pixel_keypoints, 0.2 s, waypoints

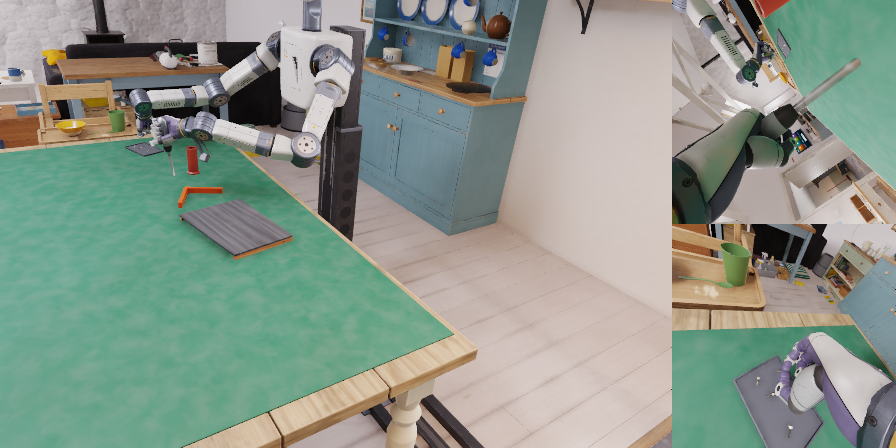R -836 -370 2084, -31 85 43, 9 -42 90, 0, tips 18 41 105, 19 53 107, 7 45 63, -10 43 56, -22 41 51. L -623 -279 1578, -95 25 -19, 27 35 -90, 0, tips 35 -64 103, 20 -38 68, 5 -37 68, -9 -33 63, -22 -32 60. Base. Camera 733, 6 -88 -46

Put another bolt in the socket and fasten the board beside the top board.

R313332497308373492309371492t502514491i503487490m500500500r500500500l501499501 L349353500314373504314372504t499498499i501492488m500492488r499491492l500490488 B500500500
